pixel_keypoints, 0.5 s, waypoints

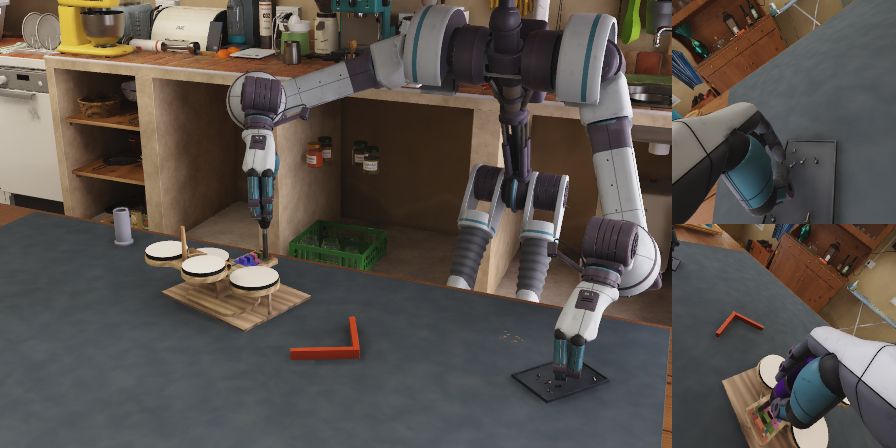R -155 -34 1708, 1 93 38, -11 38 -92, 25, tips 23 35 153, 33 80 154, 9 81 154. L 409 268 1394, -5 93 36, 45 -30 84, 0, tips 24 -44 133, 27 -72 136, 9 -54 92. Base. Camera 1547, 0 -93 -37

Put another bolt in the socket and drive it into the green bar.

R425397500429472496427479504t501523493i498490497m500487495 L738633500t500499500i500500500m500500499 B500500500
